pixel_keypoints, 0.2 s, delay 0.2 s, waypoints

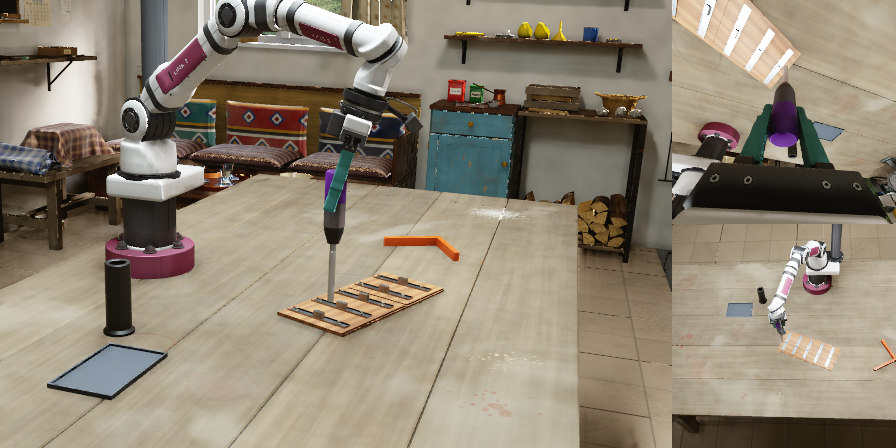R -7 -36 1233, -31 92 25, -5 25 -97, 34. Camera 1242, 4 -97 -25

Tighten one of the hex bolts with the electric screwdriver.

R527375504506478502502488510
